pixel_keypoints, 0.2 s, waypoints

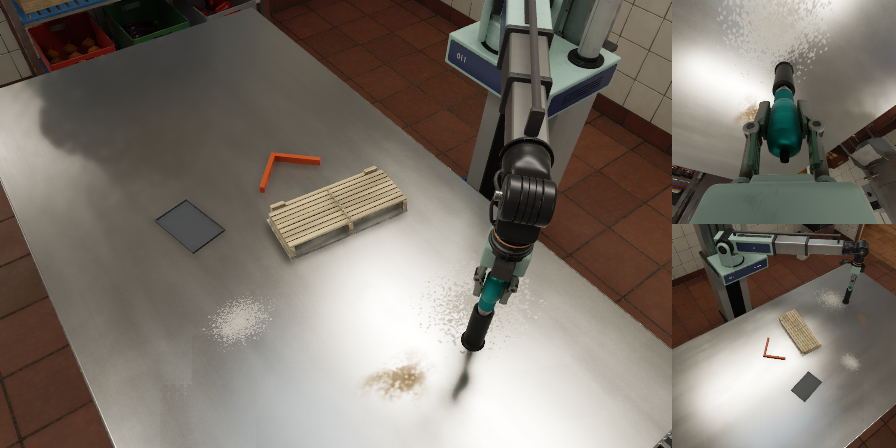R 276 117 974, -1 67 75, 93 27 -23, 34. Base. Camera 987, 0 -66 -75

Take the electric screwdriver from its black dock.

R675513469646576471671586473
